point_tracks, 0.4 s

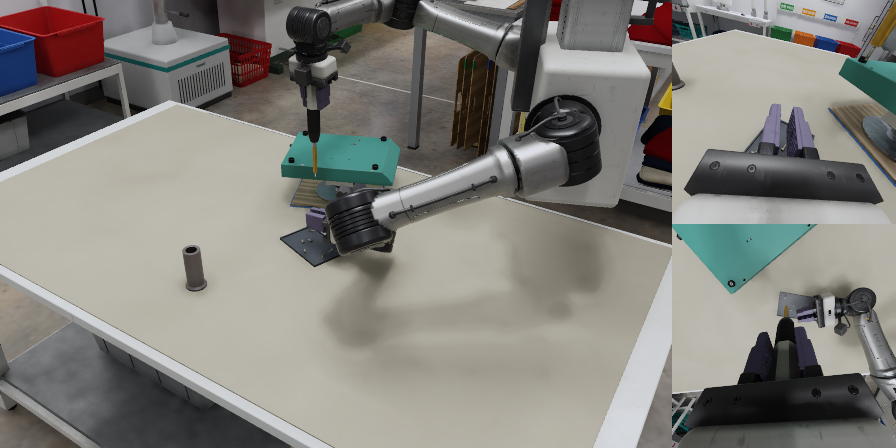R -45 -279 1480, 7 79 60, 83 28 -47, 28. L -53 -14 1546, -87 -21 44, 49 -46 74, 12. Base. Camera 899, -1 -85 -53
0: (310.2, 48.8, 1.408)
1: (306.5, 97.4, 1.491)
2: (323.9, 101.6, 1.469)
10: (357.7, 228.0, 1.494)
11: (316.1, 213.9, 1.558)
12: (309.2, 220.1, 1.535)
base: (0.000, 0.000, 0.000)

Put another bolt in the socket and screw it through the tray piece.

0: (317.7, 36.7, 1.477)
1: (318.7, 84.7, 1.555)
2: (325.7, 86.3, 1.545)
10: (359.0, 222.5, 1.497)
11: (316.0, 213.4, 1.561)
12: (310.1, 221.1, 1.538)
